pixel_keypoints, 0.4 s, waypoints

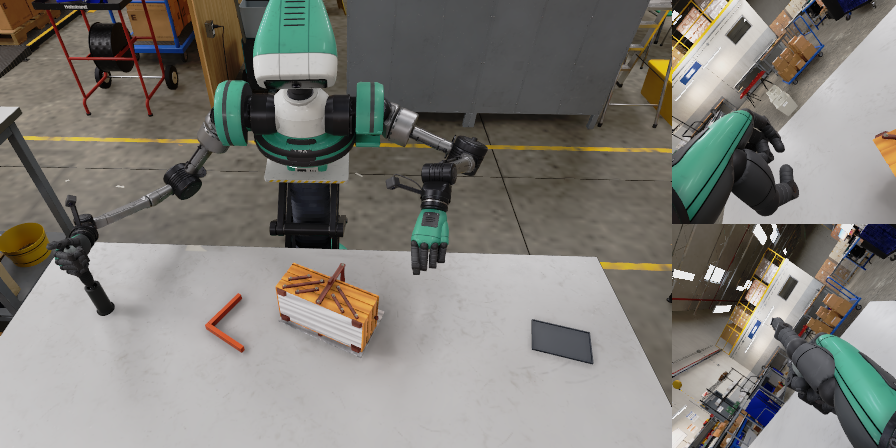R -610 87 1097, 82 21 -53, -56 46 -69, 0, tips 68 94 80, 22 33 66, 5 30 59, -11 28 54, -27 33 65. L 183 104 994, -1 92 38, 30 -36 88, 8, tips 17 -31 106, 18 -64 108, 6 -44 74, -10 -41 66, -21 -39 59. Base. Camera 1053, -1 -73 -69

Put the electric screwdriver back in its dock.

R227536503256551504248557504t496502500i501501496m500503499r500501496l500501497 L586494500582565497580572503t500500500i500500500m500500500r500500500l500500499 B500500500
